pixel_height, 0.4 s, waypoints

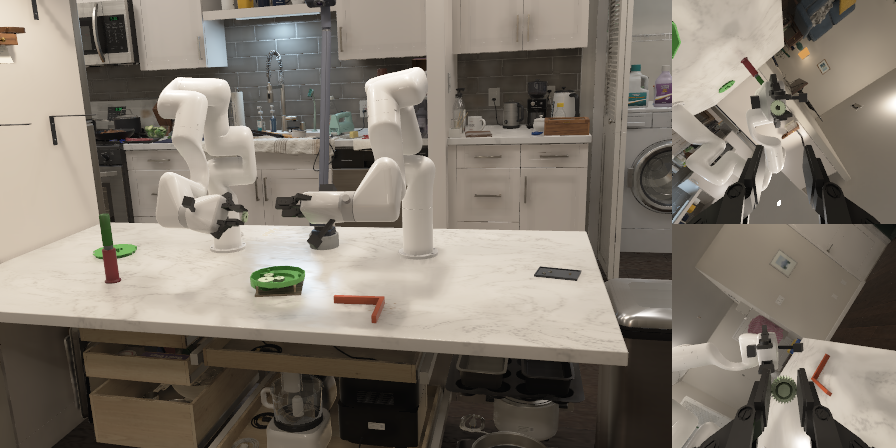R -278 368 1649, 82 -8 -57, -26 84 -49, 27. L -138 346 1616, -96 2 27, -23 -60 -77, 40. Camera 603, -1 24 97, 100 5 0

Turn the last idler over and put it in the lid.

R245209250502500486491 L281206258501500501500
